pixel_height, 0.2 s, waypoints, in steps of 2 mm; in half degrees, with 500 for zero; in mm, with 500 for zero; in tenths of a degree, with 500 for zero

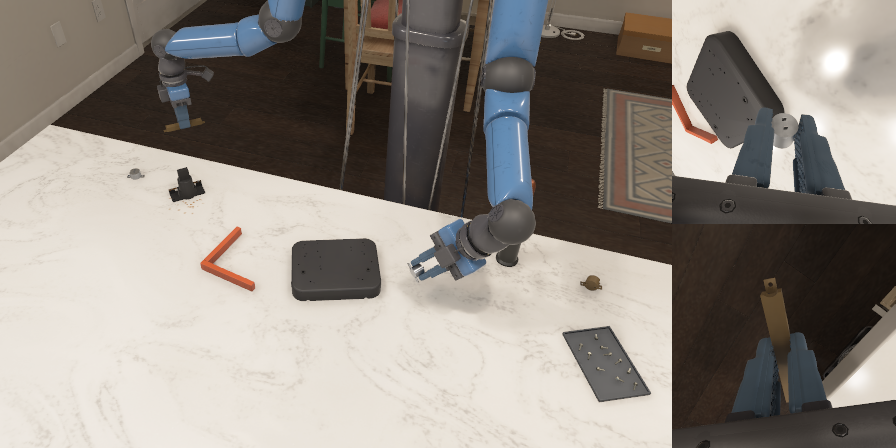R -421 872 1369, 0 100 1, 41 0 -91, 13. L 167 829 780, -55 79 28, 48 57 -66, 21. Base. Camera 1674, 0 68 74, 100 0 0

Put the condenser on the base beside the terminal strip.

R183121401500500500487 L405260426523465498479 B500500500
